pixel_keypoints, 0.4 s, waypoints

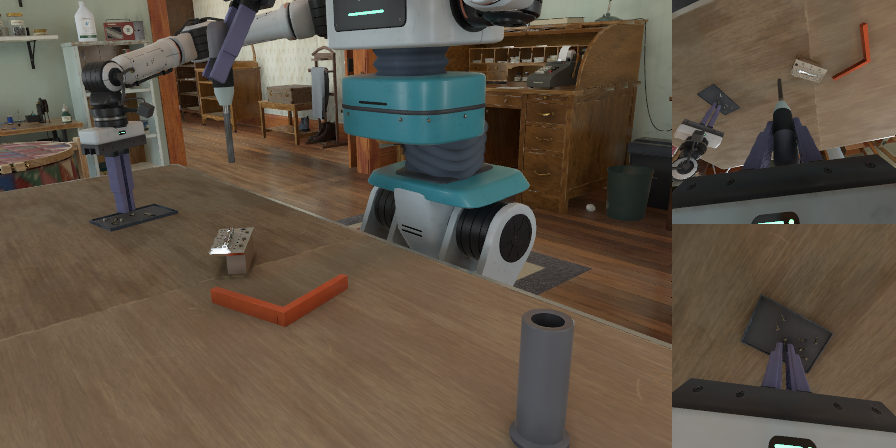R -436 -38 1166, 5 95 30, -41 30 -86, 7. L -190 -239 889, -41 91 5, 46 25 -85, 34. Base. Camera 323, -5 -95 -30

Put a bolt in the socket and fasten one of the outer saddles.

R282393503298475505286481501 L410167499382272516378272484 B500500500
